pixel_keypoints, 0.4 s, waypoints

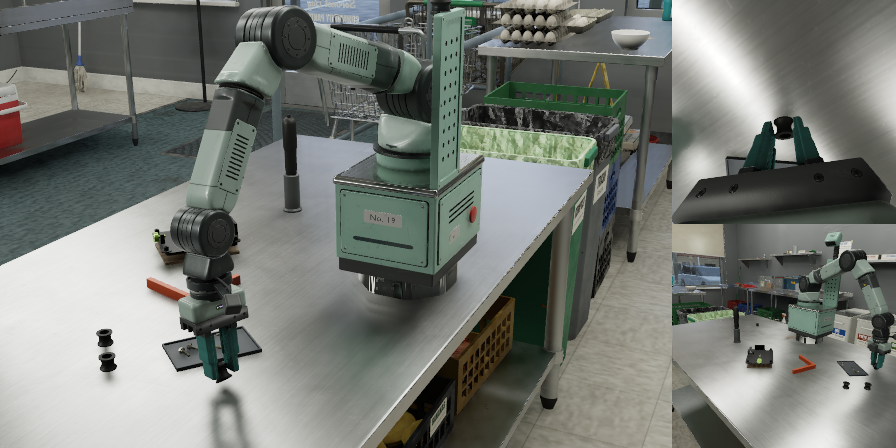R -181 224 1359, 9 96 28, -76 24 -60, 27. Camera 713, -2 -94 -35

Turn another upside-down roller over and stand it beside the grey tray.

R389619479397706497375719499
